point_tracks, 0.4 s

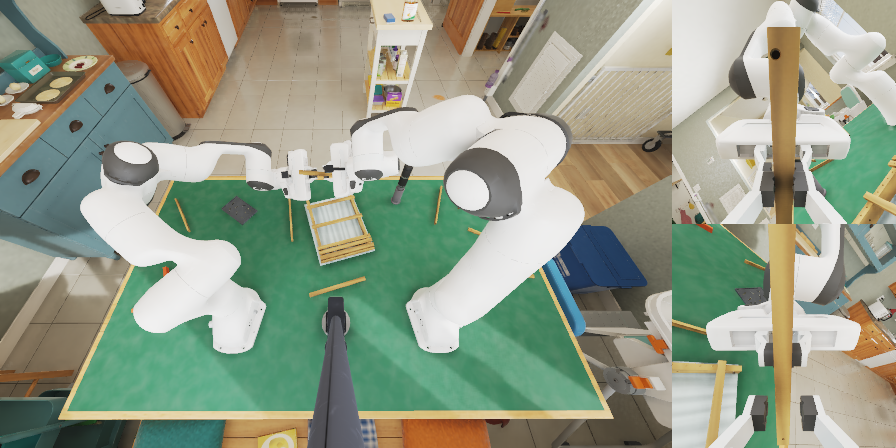R -38 -202 882, -87 1 49, -8 -99 -13, 27. L -87 -197 878, 87 -1 -49, 8 99 13, 14. Head 0 60. Camera 1656, 0 -50 -87
0: (353.3, 167.7, 0.824)
1: (326.0, 177.7, 0.885)
2: (324.9, 165.6, 0.879)
10: (289.1, 176.2, 0.936)
11: (313.3, 177.3, 0.880)
12: (312.4, 168.3, 0.875)
head: (-0.001, 1.048)

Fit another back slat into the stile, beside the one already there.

0: (349.7, 168.7, 0.829)
1: (322.9, 178.4, 0.891)
2: (321.9, 166.4, 0.885)
10: (289.2, 176.2, 0.936)
11: (313.1, 175.4, 0.879)
12: (312.6, 170.2, 0.876)
head: (-0.002, 1.049)
